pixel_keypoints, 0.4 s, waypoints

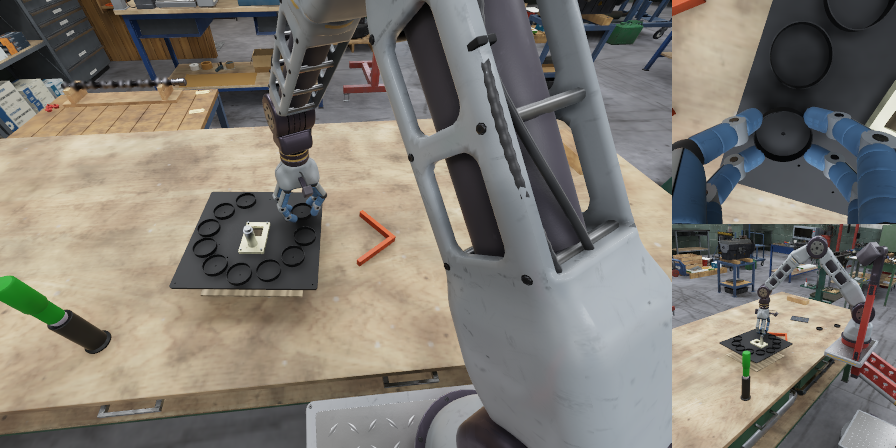R -85 -37 706, 0 67 74, -92 29 -26, 33, tips 19 -25 146, 18 25 146, -18 25 146, -18 -25 146. Base. Head -5 48. Camera 614, 0 -67 -74

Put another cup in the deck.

R461424500473478497458485502t500507498i500490497m500489497r500511497
